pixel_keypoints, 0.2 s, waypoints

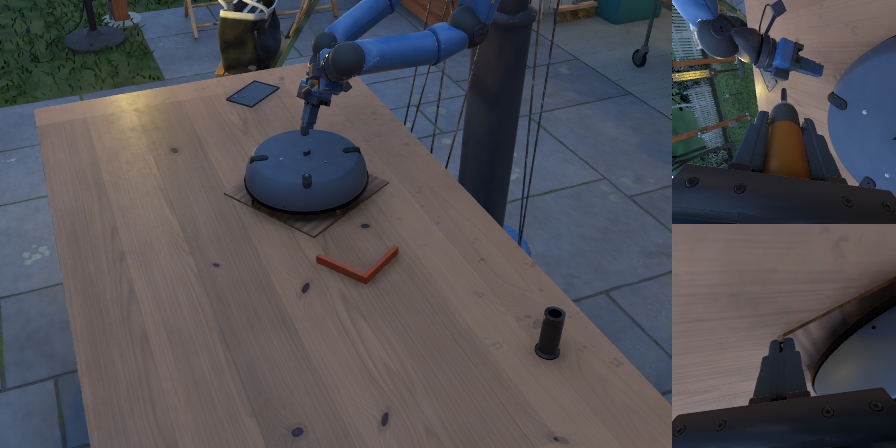R -79 -259 2135, -23 94 25, 57 34 -75, 2. L -41 -342 1886, -29 2 96, 0 100 -3, 34. Base. Camera 1855, -1 -81 -59

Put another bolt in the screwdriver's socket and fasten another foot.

R475283506469350504470351506 L496270500482298500482272500 B500500500
